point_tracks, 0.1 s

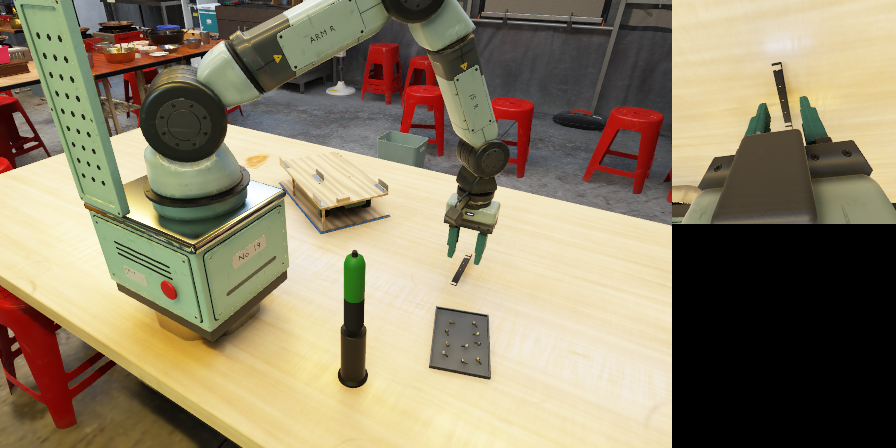R 269 61 940, 1 85 52, 88 24 -41, 44. Camera 579, -1 -86 -51
0: (472.7, 201.6, 0.877)
1: (448.9, 248.2, 0.953)
2: (479.6, 256.4, 0.926)

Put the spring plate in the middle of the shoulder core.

0: (471.7, 202.4, 0.881)
1: (454.9, 250.7, 0.950)
2: (471.6, 255.1, 0.936)
